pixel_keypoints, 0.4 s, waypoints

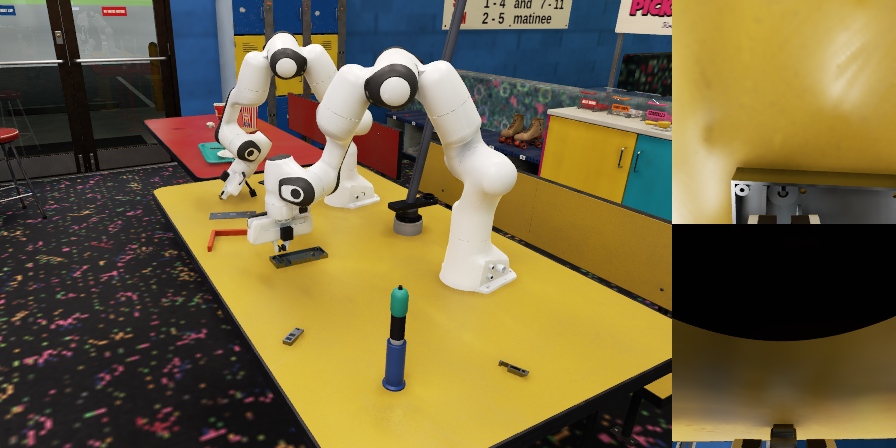R -445 -119 2064, -60 79 13, 28 37 -89, 24. L -166 71 1560, -3 91 41, 86 -19 48, 8. Camera 711, 1 -92 -39

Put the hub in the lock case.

R406419501 L444479500450532501439535499
